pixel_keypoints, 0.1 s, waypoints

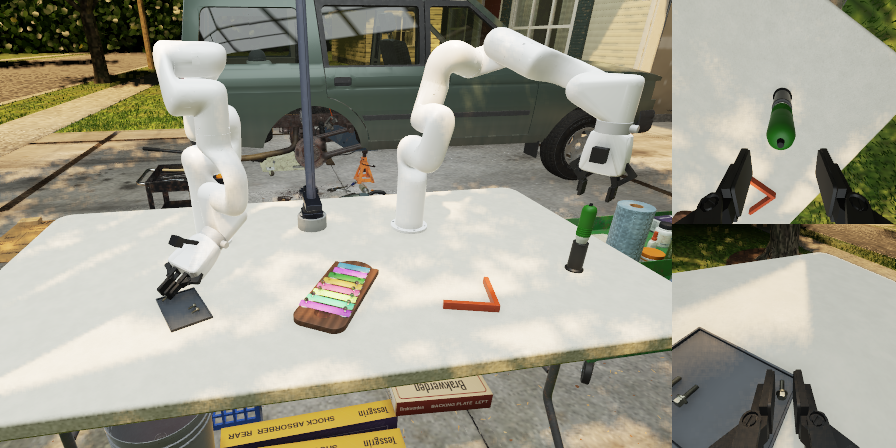R -415 158 1039, -50 72 -49, -86 -32 41, 17. L 674 -88 1073, 0 91 41, 64 31 -70, 60. Camera 1360, 0 -91 -41

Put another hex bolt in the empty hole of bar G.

R366539500337595503332590496 L769380500
